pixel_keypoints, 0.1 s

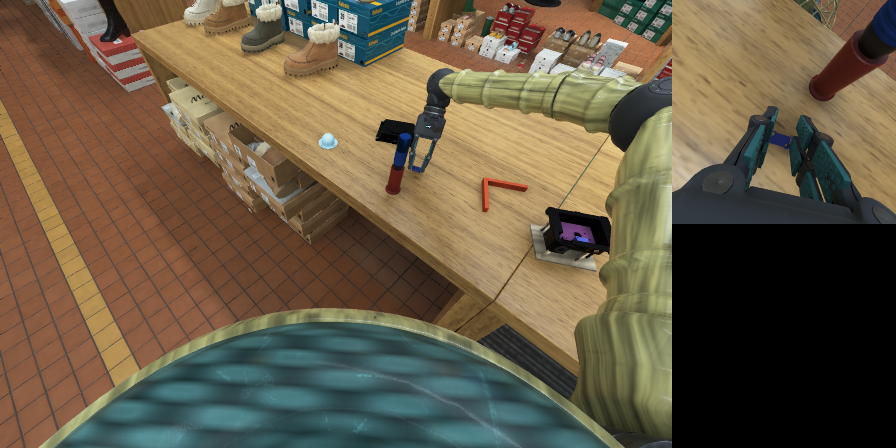R 263 -193 897, -18 88 44, -93 -30 22, 27. Base. Camera 654, 0 -59 -81

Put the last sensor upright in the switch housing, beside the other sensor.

R592350497586410498575406496 B500500500
